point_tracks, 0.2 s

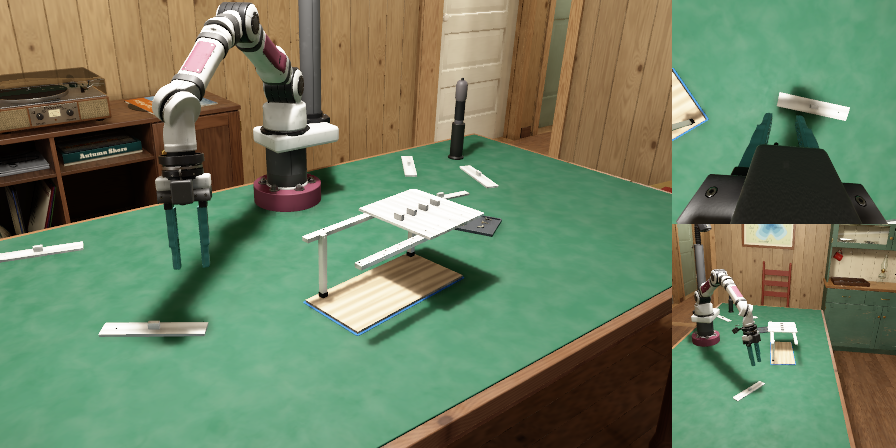R -234 59 968, 4 98 20, -99 7 -12, 34. Camera 570, 0 -91 -41
0: (183.3, 185.8, 0.944)
1: (207.3, 258.1, 0.971)
2: (173.4, 260.6, 0.965)

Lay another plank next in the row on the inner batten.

0: (161.8, 208.5, 0.950)
1: (183.3, 281.4, 0.971)
2: (149.6, 282.4, 0.968)
